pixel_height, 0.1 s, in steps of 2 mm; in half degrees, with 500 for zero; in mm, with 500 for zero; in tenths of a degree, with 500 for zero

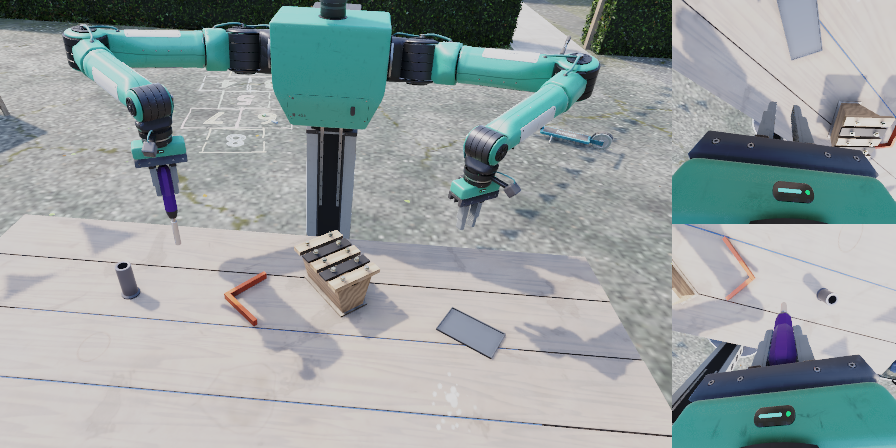R -374 588 924, 1 100 -4, -94 0 -35, 28. L 343 647 908, 0 100 1, -90 0 -44, 22. Base. Camera 1659, 2 59 81, 100 -4 0

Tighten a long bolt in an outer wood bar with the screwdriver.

R188186536499500499473 L465222506500500500501 B500500500
